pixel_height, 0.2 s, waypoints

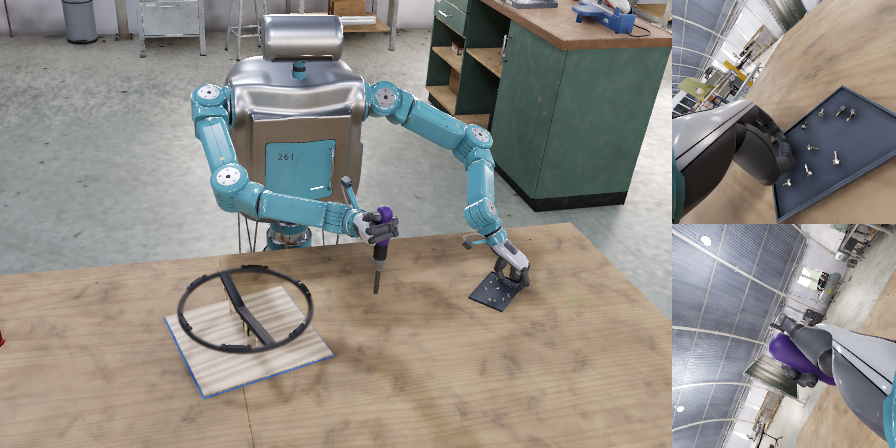R 187 737 1227, 89 -38 -25, -26 3 -97, 0, tips 64 97 78, 21 30 78, 5 27 65. L 527 1095 1500, 9 99 -6, -85 11 52, 0, tips 18 -41 105, 19 -54 107, 7 -45 63. Base. Camera 1093, 3 52 85, 100 -5 0

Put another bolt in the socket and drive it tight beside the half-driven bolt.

R407221357500500500500t500499502i501501487m501506493 L511278026501499500501t500498499i500503499m500500501 B500500500
